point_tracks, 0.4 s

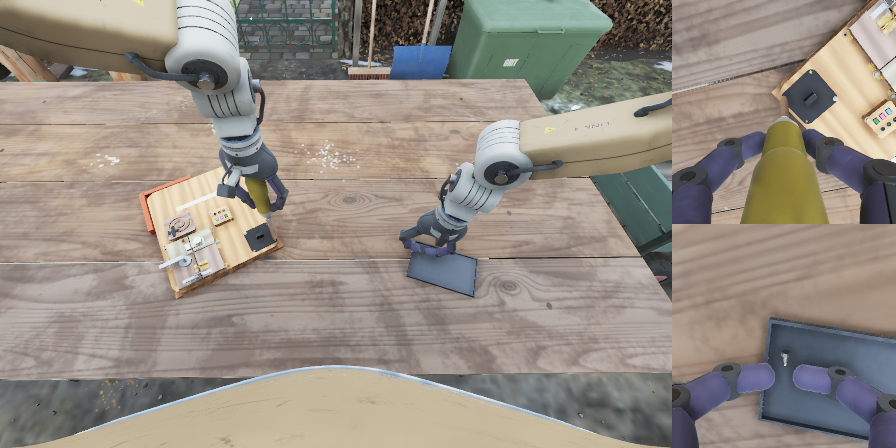R 195 63 653, -12 52 85, 96 27 -3, 12, tips 0 -14 130, 0 14 131. L -142 -38 549, -1 56 83, -98 -16 9, 22, tips 0 20 146, 0 -19 146. Base. Head 0 57. Camera 600, 0 -54 -84
0: (442.5, 223.8, 0.551)
1: (412.9, 248.6, 0.653)
2: (426.2, 252.3, 0.652)
3: (0.000, -0.014, 0.130)
4: (0.000, 0.014, 0.131)
10: (246.5, 156.9, 0.449)
11: (251.6, 201.8, 0.551)
12: (272.3, 205.0, 0.547)
13: (0.000, 0.020, 0.146)
14: (0.000, -0.019, 0.146)
base: (0.000, 0.000, 0.000)
head: (-0.001, 0.994)

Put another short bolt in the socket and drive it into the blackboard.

0: (442.5, 223.8, 0.551)
1: (413.0, 248.6, 0.653)
2: (426.2, 252.3, 0.652)
10: (246.0, 158.3, 0.449)
11: (254.7, 203.5, 0.550)
12: (268.2, 205.6, 0.548)
13: (0.000, -0.010, 0.131)
14: (0.000, 0.024, 0.119)
